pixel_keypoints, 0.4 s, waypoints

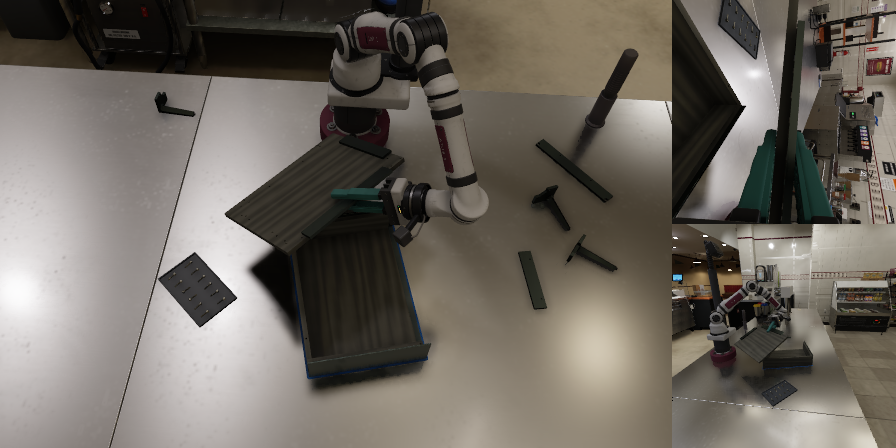R 8 -46 1108, -88 -6 47, -28 -74 -61, 15. Camera 1108, 0 -54 -84

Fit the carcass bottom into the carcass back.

R586488552525507509523498515
